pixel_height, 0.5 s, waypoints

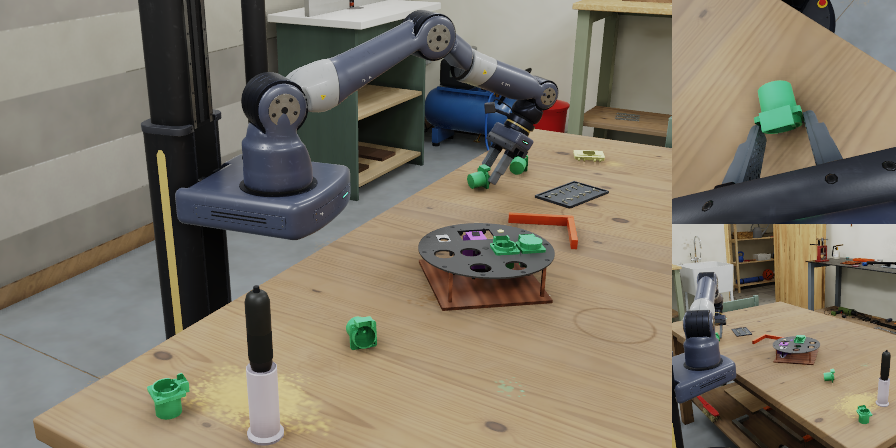R 347 624 1829, -52 83 -19, -35 0 94, 42. Base. Camera 652, -1 38 93, 100 2 0

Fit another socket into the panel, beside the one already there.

R494163082462535471490
